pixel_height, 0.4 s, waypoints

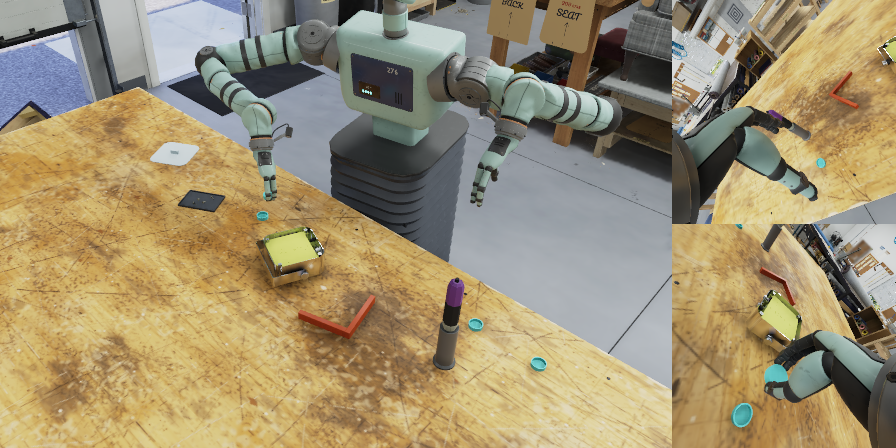R -176 920 1327, -2 100 3, 15 3 -99, 25, tips 13 20 105, 20 56 105, 5 59 105. L 311 719 1053, 0 100 0, 56 0 83, 81, tips 13 10 103, 18 -89 104, 3 -89 105. Base. Camera 1026, 0 61 79, 100 0 0

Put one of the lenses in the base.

R272206102497552501485t501512498i499495499m500495499 L484187307500500500500 B500500500
